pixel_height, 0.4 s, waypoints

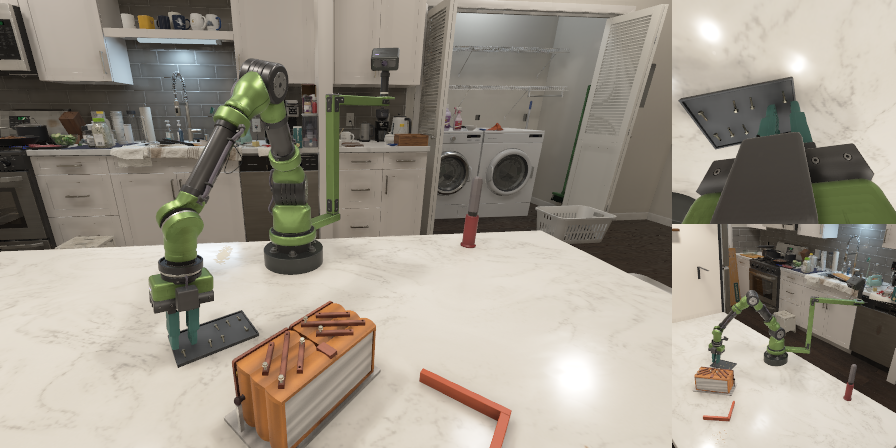R -277 390 490, -9 99 -7, -80 -12 -59, 20. Camera 417, 0 33 94, 100 0 0

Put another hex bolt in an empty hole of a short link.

R182337025500500500500
